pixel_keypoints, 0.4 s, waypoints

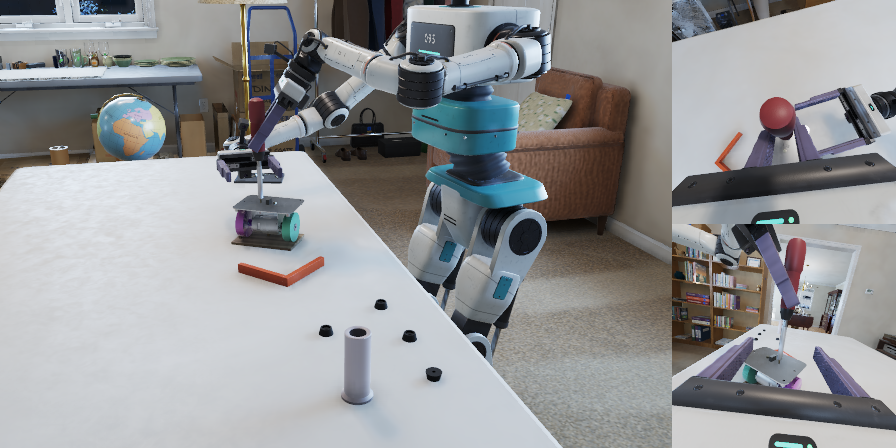R -196 -120 1554, 30 32 -90, -95 10 -28, 112. L -184 -183 1477, -56 80 21, -14 -34 93, 30. Base. Camera 572, 0 -94 -34

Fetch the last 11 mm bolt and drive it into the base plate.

R409406500444421500390427500 L447315501418378497419383504 B500500500
